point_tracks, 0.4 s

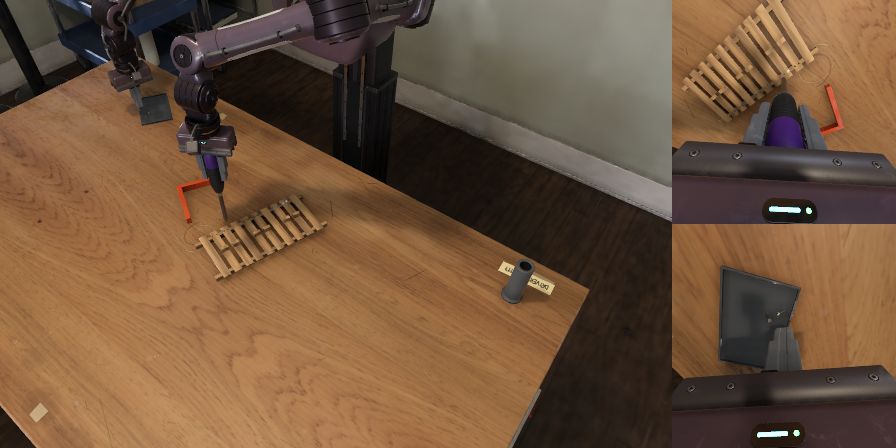R -611 -377 1546, -6 62 78, -77 47 -43, 0. L -270 -113 1114, -1 67 75, -99 -10 7, 31. Base. Camera 964, 1 -66 -75
0: (127.3, 67.8, 1.452)
1: (140.7, 100.2, 1.550)
2: (134.6, 102.6, 1.542)
10: (204.0, 129.1, 1.024)
11: (202.9, 171.4, 1.116)
12: (225.2, 173.5, 1.112)
base: (0.000, 0.000, 0.000)

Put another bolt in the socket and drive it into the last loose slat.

0: (127.3, 68.2, 1.455)
1: (141.1, 100.7, 1.552)
2: (135.0, 103.2, 1.543)
10: (203.8, 130.1, 1.025)
11: (209.4, 173.0, 1.115)
12: (218.2, 173.8, 1.113)
